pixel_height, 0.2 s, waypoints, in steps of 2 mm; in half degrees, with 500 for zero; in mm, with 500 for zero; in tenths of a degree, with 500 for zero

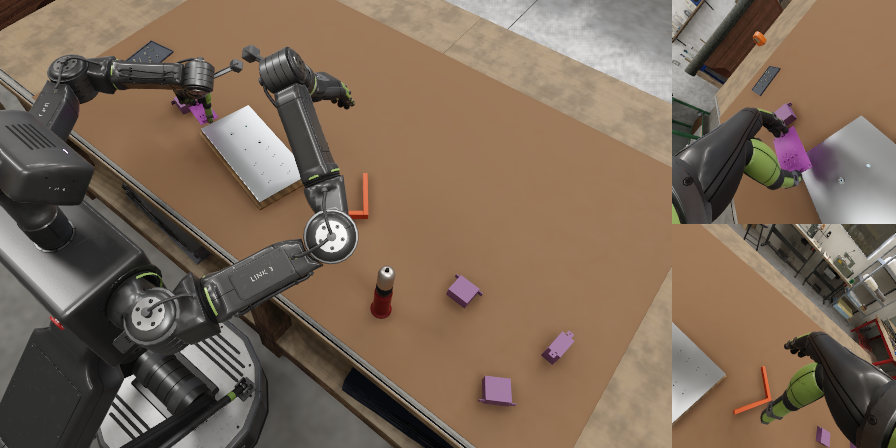R -40 807 797, 0 100 0, 64 0 77, 96, tips 15 -12 123, 21 106 124, 4 106 125, -13 107 122, -28 104 102. L -361 1012 1023, -1 100 0, 55 1 -84, 63, tips 15 -7 125, 24 -85 126, 6 -87 125, -10 -43 57, -22 -41 51. Base. Camera 1863, 0 84 54, 100 0 0

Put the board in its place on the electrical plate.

R318114528 L226114425500496499486t500492500i500500500m500506499r500500500l501500501 B500500501
